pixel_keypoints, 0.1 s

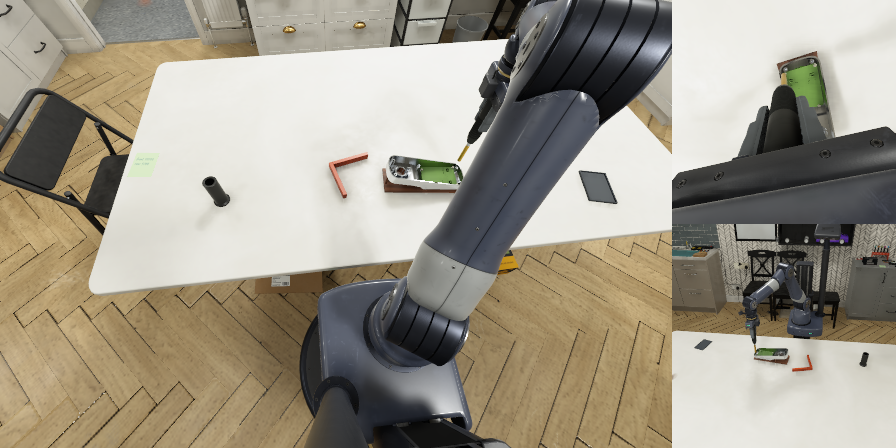R 370 -259 673, -1 47 88, -1 88 -47, 30. Base. Camera 676, 0 -47 -88

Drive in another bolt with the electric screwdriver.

R672278499644342488646350510
